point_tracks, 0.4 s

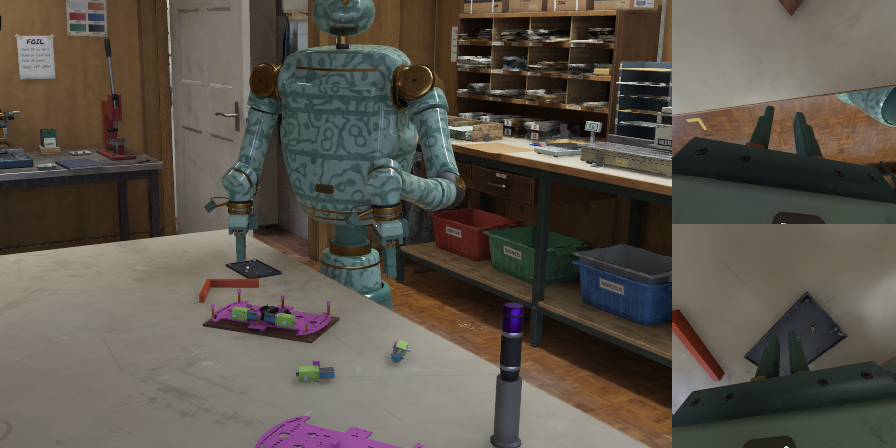R -255 87 2203, 0 97 22, 3 -22 97, 13. L 121 104 1844, 7 97 25, -13 -23 96, 28. Base. Camera 626, 1 -97 -23
0: (239.1, 211.8, 2.176)
1: (239.3, 257.1, 2.186)
2: (241.0, 253.9, 2.219)
10: (385.7, 217.4, 1.814)
11: (386.8, 266.0, 1.867)
12: (391.0, 272.2, 1.821)
base: (0.000, 0.000, 0.000)

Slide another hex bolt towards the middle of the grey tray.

0: (233.4, 208.9, 2.195)
1: (230.7, 253.6, 2.209)
2: (238.2, 250.8, 2.236)
10: (385.8, 217.4, 1.814)
11: (386.9, 266.0, 1.867)
12: (391.1, 272.2, 1.821)
